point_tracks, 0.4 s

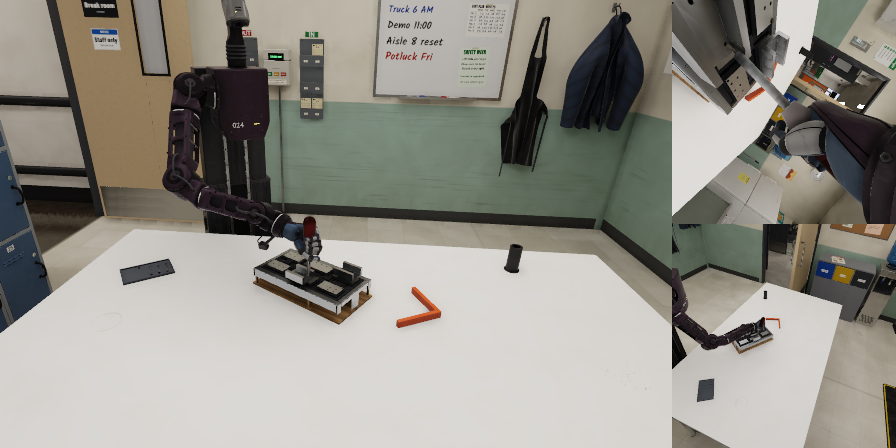R -51 86 1031, 41 64 -65, 88 -8 47, 0, tips 31 55 85, 17 29 61, 5 27 61, -7 23 58, -18 23 57. Base. Camera 671, 2 -91 -41
0: (298.5, 226.5, 1.109)
1: (311.5, 257.4, 1.026)
2: (318.6, 256.5, 1.036)
3: (0.031, 0.055, 0.085)
4: (0.017, 0.029, 0.061)
5: (0.005, 0.027, 0.061)
6: (-0.007, 0.023, 0.058)
7: (-0.018, 0.023, 0.057)
base: (0.000, 0.000, 0.000)

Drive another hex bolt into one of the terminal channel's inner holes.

0: (298.4, 226.9, 1.111)
1: (311.4, 257.9, 1.029)
2: (318.5, 256.9, 1.038)
3: (0.029, 0.058, 0.084)
4: (0.018, 0.038, 0.045)
5: (0.004, 0.036, 0.047)
6: (-0.009, 0.036, 0.046)
7: (-0.019, 0.034, 0.037)
